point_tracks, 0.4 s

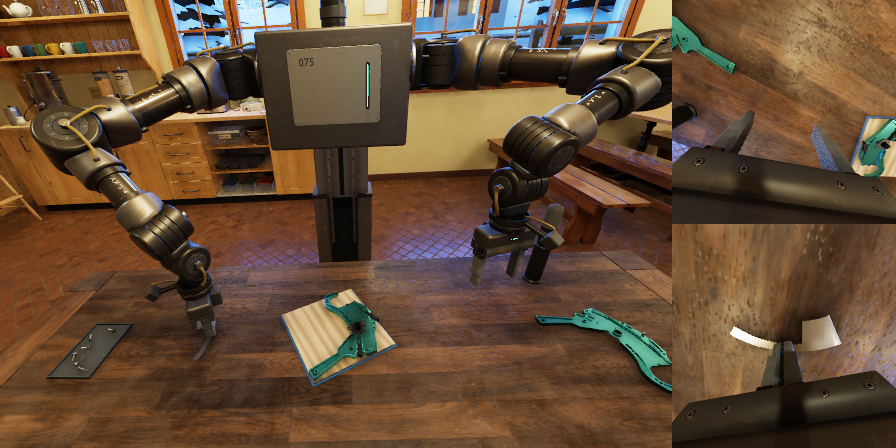R -300 252 712, 3 87 48, -42 -43 80, 3. L 341 110 648, 5 87 49, -96 17 -20, 80. Base. Camera 572, -5 -87 -49
0: (195.9, 290.5, 0.654)
1: (209.3, 332.5, 0.703)
2: (208.5, 325.8, 0.721)
10: (505.4, 225.9, 0.589)
11: (472.8, 278.9, 0.638)
12: (512.6, 269.4, 0.658)
base: (0.000, 0.000, 0.000)

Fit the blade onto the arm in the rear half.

0: (194.7, 267.8, 0.623)
1: (208.8, 313.1, 0.673)
2: (208.1, 307.3, 0.689)
10: (505.5, 225.9, 0.589)
11: (472.9, 278.9, 0.638)
12: (512.6, 269.4, 0.658)
